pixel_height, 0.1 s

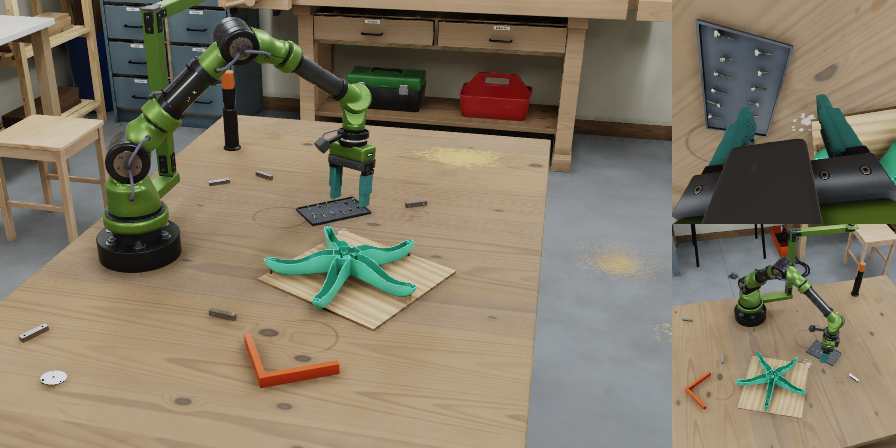R 26 753 1695, -5 99 -9, 78 -2 -63, 70. Camera 809, 0 44 90, 100 1 0

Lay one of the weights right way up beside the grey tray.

R352195057497482503500
